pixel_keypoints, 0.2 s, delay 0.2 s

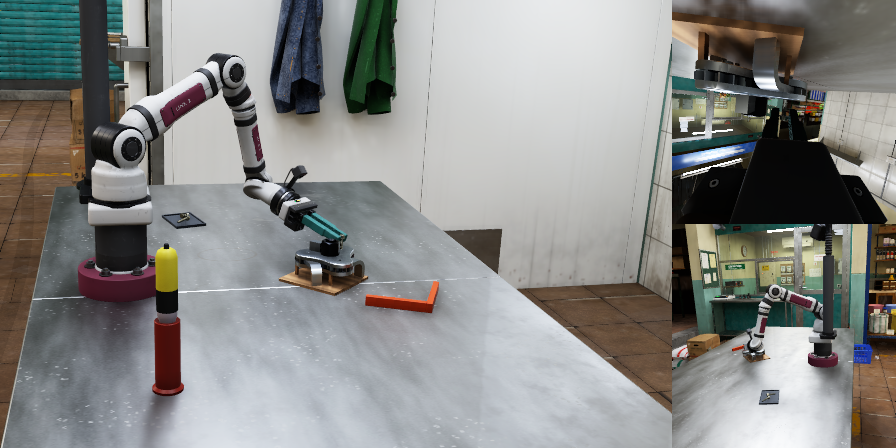R 4 28 1883, 75 48 -45, 58 -16 80, 13. Camera 1391, 4 -96 -28

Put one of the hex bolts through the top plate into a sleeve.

R461481501499522504503520498
